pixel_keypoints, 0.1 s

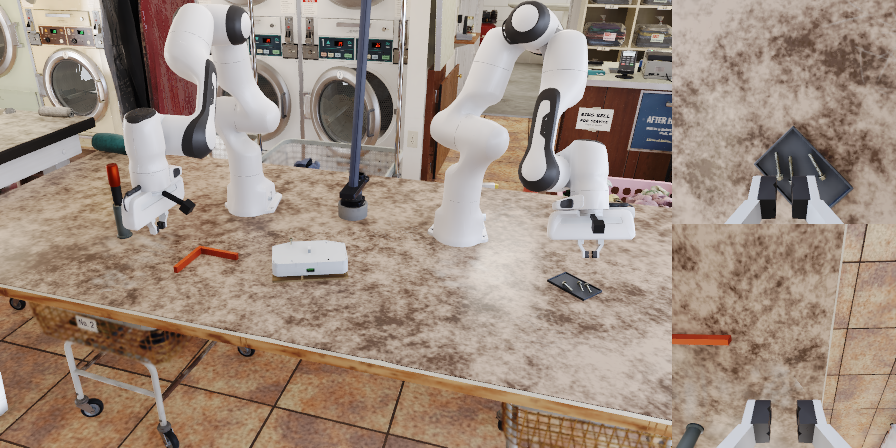R -439 5 1375, 0 90 44, -33 42 -85, 17. L 640 73 1403, 1 100 -2, -97 1 23, 10. Camera 808, 0 -90 -44

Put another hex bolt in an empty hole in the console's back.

R315434500 L756480516748550515763550518
